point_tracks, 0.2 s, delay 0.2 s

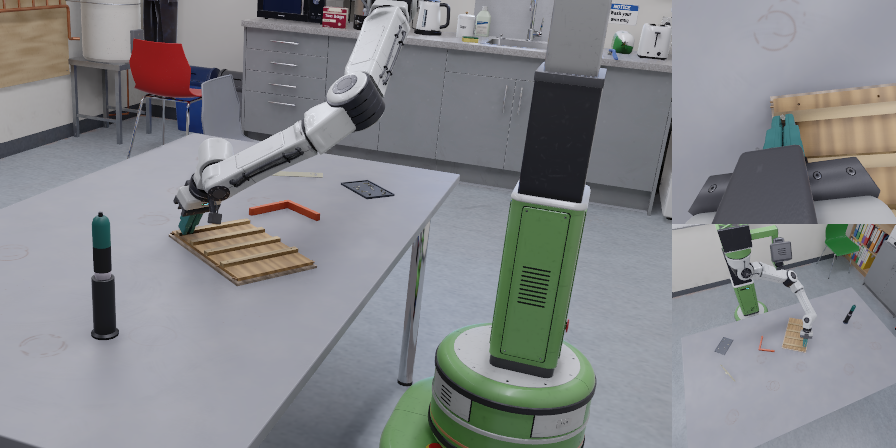R -347 6 1816, -41 64 65, 75 -17 64, 6. Base. Camera 682, 7 -94 -34
0: (201.1, 191.0, 1.737)
1: (180.9, 226.4, 1.807)
2: (190.7, 224.5, 1.824)
base: (0.000, 0.000, 0.000)

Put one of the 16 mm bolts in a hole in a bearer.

0: (200.9, 191.0, 1.737)
1: (178.0, 227.0, 1.802)
2: (193.5, 223.9, 1.829)
